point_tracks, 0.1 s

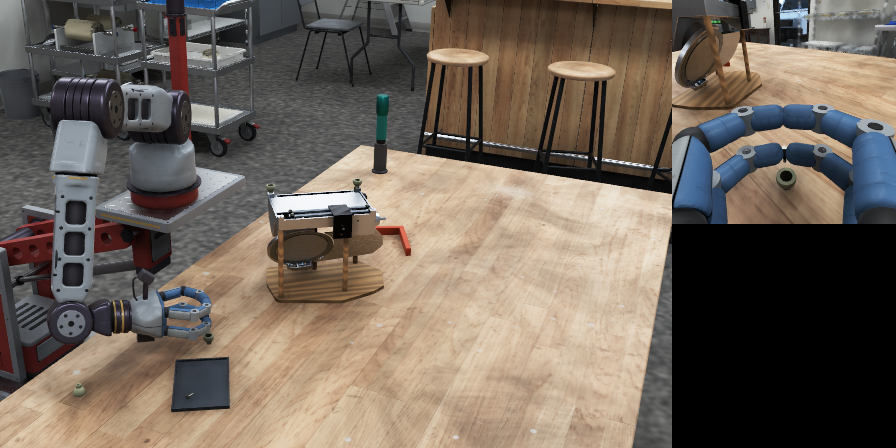R -234 161 1505, 93 -3 37, 36 38 -85, 0, tips 18 -6 129, 18 6 129, -18 9 131, -18 -9 131. Base. Camera 825, 2 -92 -40
0: (144.7, 313.9, 1.460)
1: (208.7, 306.7, 1.514)
2: (211.2, 311.7, 1.497)
3: (0.018, -0.006, 0.129)
4: (0.018, 0.006, 0.129)
5: (-0.018, 0.009, 0.131)
6: (-0.018, -0.009, 0.131)
base: (0.000, 0.000, 0.000)

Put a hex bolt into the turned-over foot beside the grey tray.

0: (144.8, 315.3, 1.462)
1: (208.8, 308.1, 1.515)
2: (211.2, 313.1, 1.498)
3: (0.018, -0.002, 0.127)
4: (0.018, -0.001, 0.125)
5: (-0.018, -0.001, 0.125)
6: (-0.018, 0.001, 0.125)
